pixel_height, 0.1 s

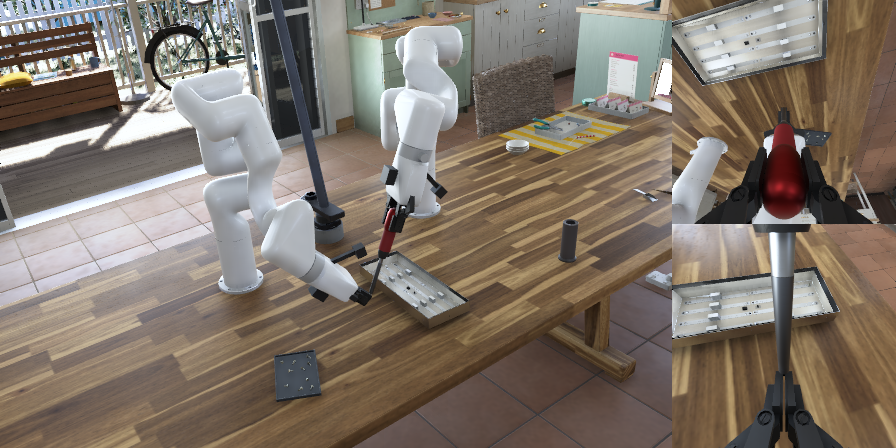R -13 837 1240, 67 71 23, 32 0 -95, 2. L 78 652 1272, -33 94 -12, 31 -1 -95, 35. Camera 920, -4 46 89, 100 8 0

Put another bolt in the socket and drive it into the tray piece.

R359294084500500500498 L393217268499503500465
